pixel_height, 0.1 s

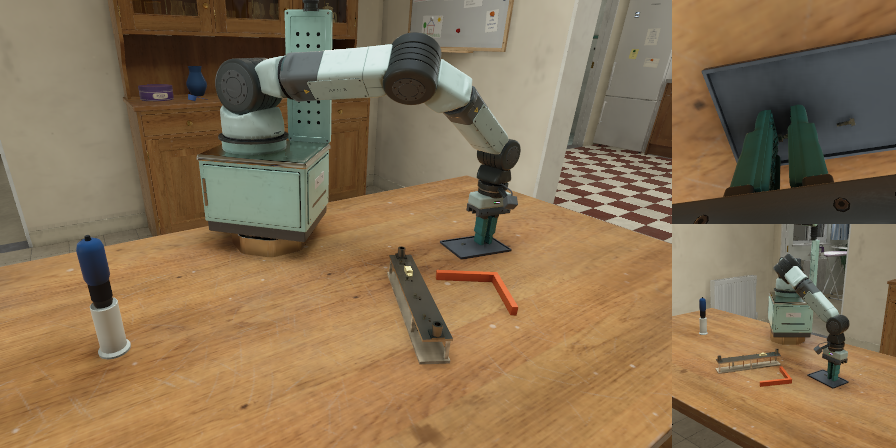R 384 452 962, 0 100 0, -95 0 -33, 13. Camera 472, 1 40 92, 100 -2 0

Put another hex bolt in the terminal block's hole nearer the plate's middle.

R482238017500500500487
